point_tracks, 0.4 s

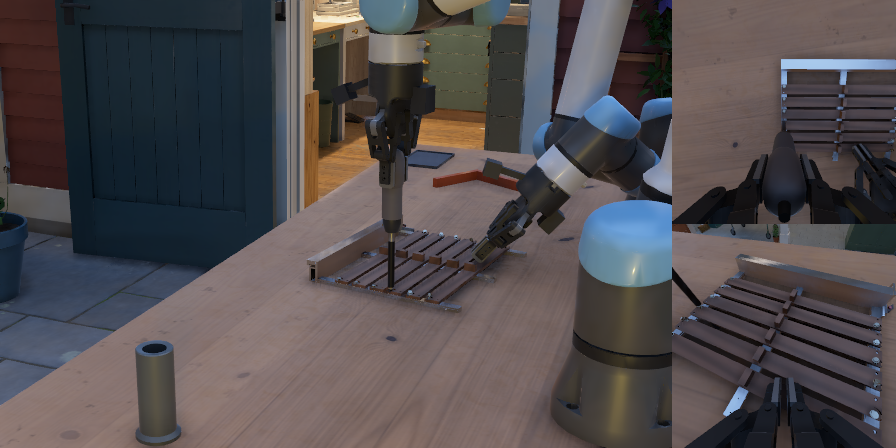R 239 36 1504, -65 70 28, 11 -28 95, 6. L 81 -80 1336, 0 96 29, 50 -25 83, 34. Camera 513, 1 -96 -29
0: (539.4, 191.8, 1.470)
1: (485.7, 248.1, 1.491)
2: (485.0, 243.1, 1.516)
10: (394.6, 81.5, 1.302)
11: (401.1, 162.9, 1.359)
12: (384.1, 170.5, 1.314)

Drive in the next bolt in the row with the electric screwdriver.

0: (538.4, 194.9, 1.472)
1: (485.4, 251.8, 1.492)
2: (484.7, 246.4, 1.519)
10: (399.5, 82.6, 1.299)
11: (403.3, 164.8, 1.352)
12: (389.5, 170.9, 1.316)
